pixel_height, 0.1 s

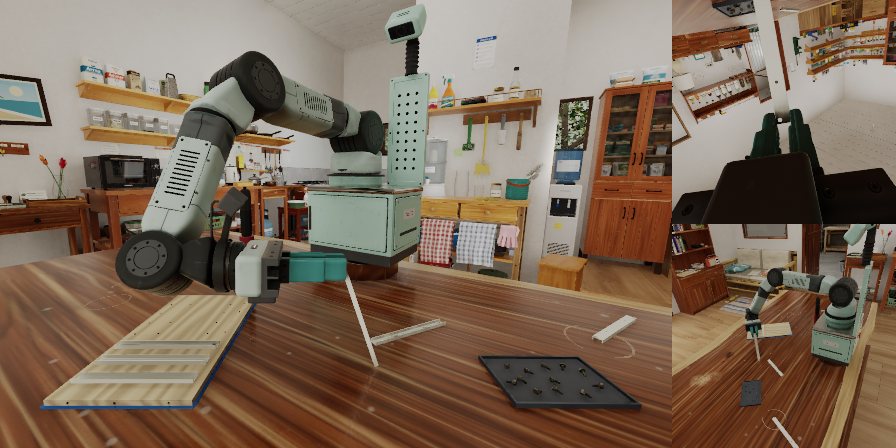R 1 122 392, 99 4 12, -12 0 99, 14. Camera 270, 0 16 99, 100 -1 0

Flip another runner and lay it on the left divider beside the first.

R320273138497499525497
